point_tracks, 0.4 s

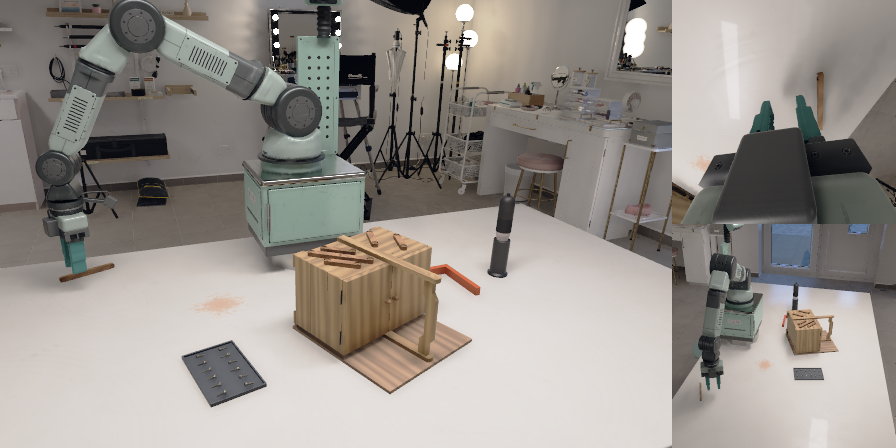R -574 88 1116, -3 94 35, -69 -27 67, 34. Camera 549, 2 -94 -35
0: (66.2, 211.5, 1.074)
1: (79.0, 266.9, 1.098)
2: (70.5, 258.9, 1.134)

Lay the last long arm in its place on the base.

0: (66.5, 210.3, 1.080)
1: (79.2, 265.5, 1.104)
2: (70.8, 257.6, 1.141)
